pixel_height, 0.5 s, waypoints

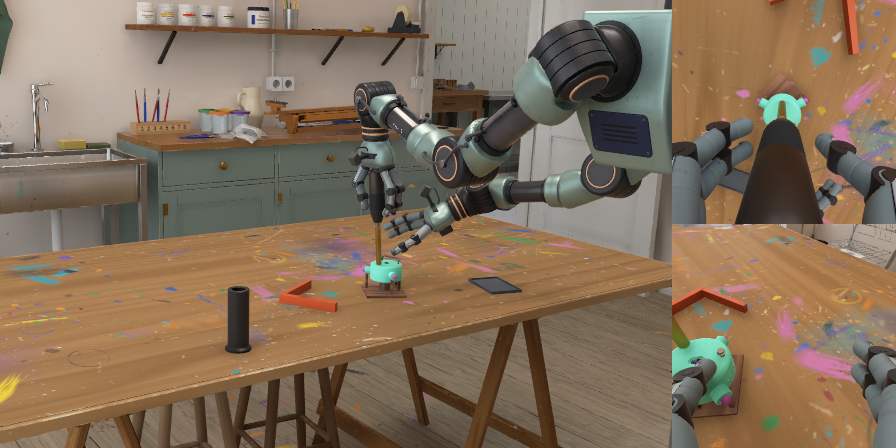R 148 454 1955, -87 50 2, -5 -12 99, 120, tips 0 -69 145, 12 68 147, -12 68 147. L 99 352 1837, 6 100 7, -71 -1 71, 54, tips 0 36 146, 12 -35 147, -12 -35 147. Base. Camera 553, 1 21 98, 100 -3 0

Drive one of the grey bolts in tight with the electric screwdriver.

R395240097496508520499t500501500i500500500m500500500 L375204203497441495501t500500500i500499500m500500500 B500500500
